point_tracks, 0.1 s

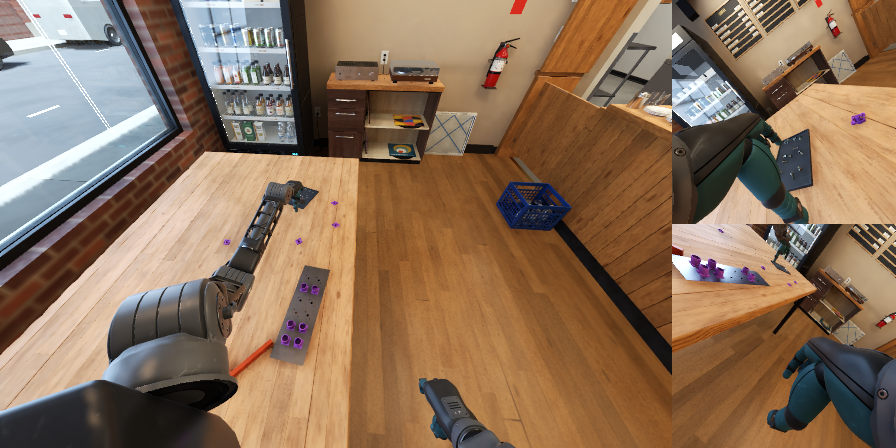R 208 412 515, 4 70 71, -10 -71 70, 33, tips 15 14 124, 15 80 125, 7 43 74, -10 40 66. L -165 -111 1027, 3 45 89, -15 89 -44, 66, tips 15 8 123, 15 -101 125, 6 -44 75, -10 -40 66. Base. Head 70 45. Camera 712, 0 -70 -71
0: (443.6, 398.4, 0.430)
1: (432.4, 422.5, 0.496)
2: (423.3, 392.4, 0.534)
3: (0.015, 0.014, 0.124)
4: (0.015, 0.080, 0.125)
5: (0.007, 0.043, 0.074)
6: (-0.010, 0.040, 0.066)
10: (292.9, 181.9, 0.920)
11: (296.0, 206.3, 1.008)
12: (300.2, 190.3, 1.046)
13: (0.015, 0.008, 0.123)
14: (0.015, -0.101, 0.125)
15: (0.006, -0.044, 0.075)
16: (-0.010, -0.040, 0.066)
base: (0.000, 0.000, 0.000)
head: (1.218, 0.789)

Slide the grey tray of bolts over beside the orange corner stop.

0: (443.3, 398.0, 0.430)
1: (432.2, 422.2, 0.497)
2: (423.0, 392.0, 0.534)
10: (289.9, 180.1, 0.941)
11: (292.7, 203.8, 1.026)
12: (297.5, 193.1, 1.059)
13: (0.015, -0.008, 0.118)
14: (0.015, -0.087, 0.121)
16: (-0.010, -0.041, 0.066)
head: (1.217, 0.790)
